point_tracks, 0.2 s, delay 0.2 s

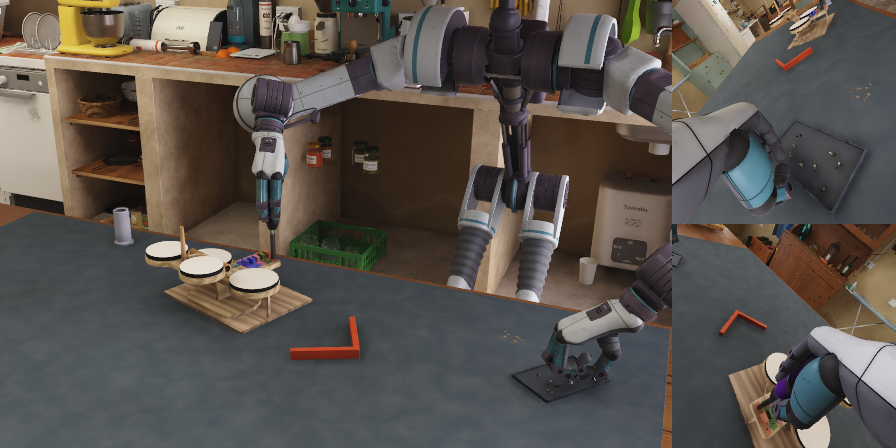R -138 -29 1710, -2 92 38, -11 38 -92, 25, tips 22 34 153, 33 80 154, 9 80 154. L 422 274 1380, -3 92 39, 100 4 0, 0, tips 24 -45 133, 27 -72 136, 9 -54 93. Base. Camera 1547, 0 -93 -37
0: (271.2, 157.3, 1.664)
1: (273.5, 206.1, 1.731)
2: (269.6, 213.7, 1.690)
3: (0.022, 0.034, 0.153)
4: (0.033, 0.080, 0.154)
5: (0.009, 0.080, 0.154)
10: (585.7, 319.1, 1.333)
11: (580.6, 378.7, 1.380)
12: (569.3, 378.3, 1.380)
13: (0.024, -0.045, 0.133)
14: (0.027, -0.072, 0.136)
15: (0.009, -0.054, 0.093)
base: (0.000, 0.000, 0.000)

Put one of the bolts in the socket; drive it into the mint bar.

0: (271.1, 156.2, 1.663)
1: (272.9, 206.3, 1.724)
2: (270.3, 211.4, 1.695)
3: (0.024, 0.058, 0.146)
4: (0.031, 0.068, 0.150)
5: (0.009, 0.069, 0.150)
10: (585.6, 319.3, 1.333)
11: (580.5, 378.8, 1.380)
12: (569.2, 378.4, 1.380)
15: (0.009, -0.054, 0.092)
